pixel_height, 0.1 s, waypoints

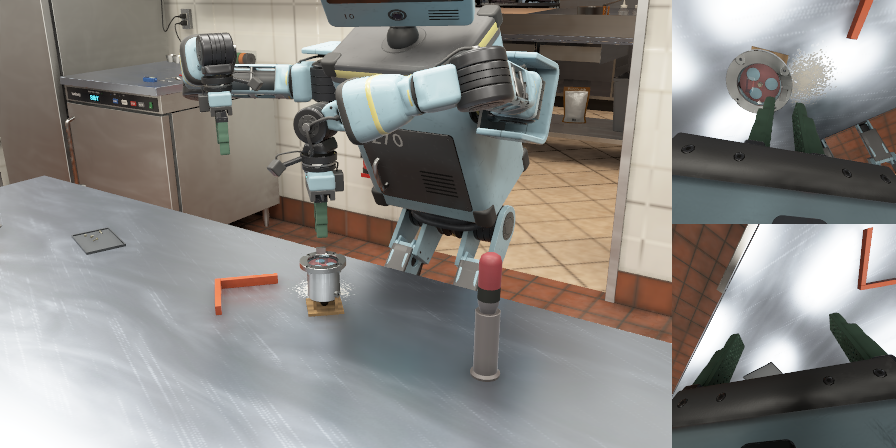R -267 368 1564, 0 100 0, 21 0 -98, 102. L -43 478 1288, 0 100 -1, -12 1 99, 22. Base. Camera 630, -1 34 94, 100 3 0

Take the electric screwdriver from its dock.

R222143262 L322224161501500501500 B500500500
